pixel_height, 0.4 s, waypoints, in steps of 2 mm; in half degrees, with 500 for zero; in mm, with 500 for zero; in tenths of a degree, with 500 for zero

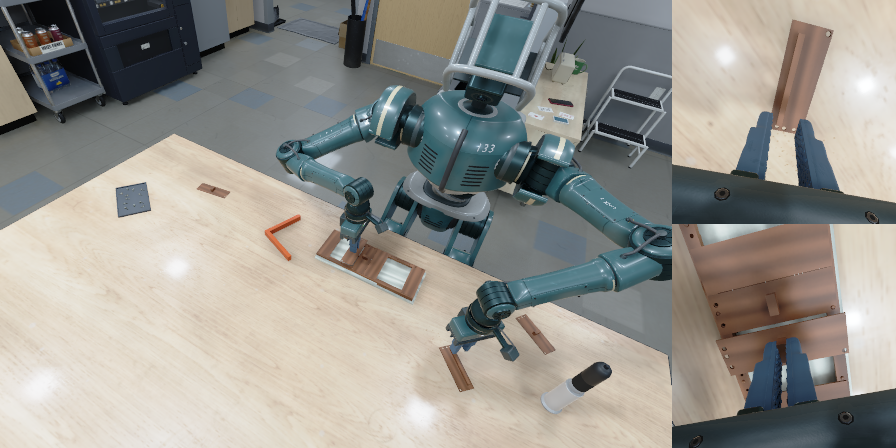R 125 799 692, 7 100 -4, -46 0 -89, 7. L 373 799 391, 0 100 0, -97 -1 -25, 22. Base. Camera 1612, 6 71 70, 100 -9 0

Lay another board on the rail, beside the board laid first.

R353247403500500500494 L459346407500500500500 B500499500
